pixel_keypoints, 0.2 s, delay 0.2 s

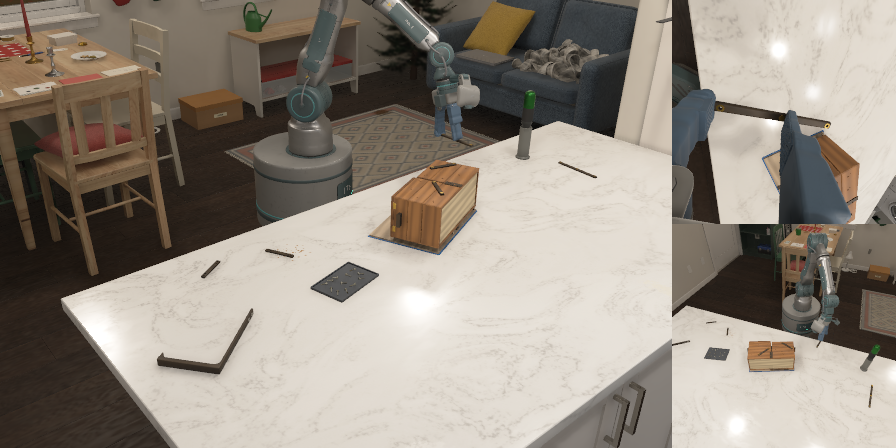R 370 -271 2137, 22 95 23, 44 11 -89, 76. Base. Camera 1674, -1 -88 -47

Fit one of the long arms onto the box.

R607309462605368461621369462
